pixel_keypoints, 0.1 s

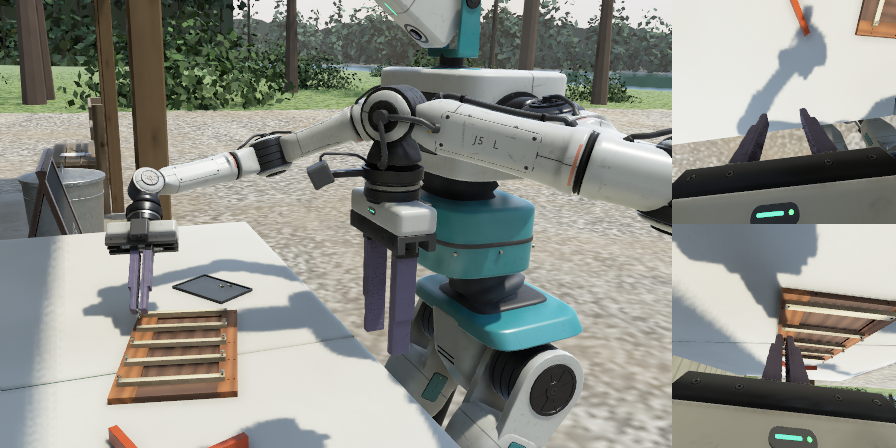R -355 148 1124, 10 86 -49, 99 -5 13, 6. L 60 129 750, -2 96 26, -37 -25 90, 56. Base. Camera 1257, 2 -97 -26

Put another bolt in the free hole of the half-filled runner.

R307536500297624500309624500 L553516500
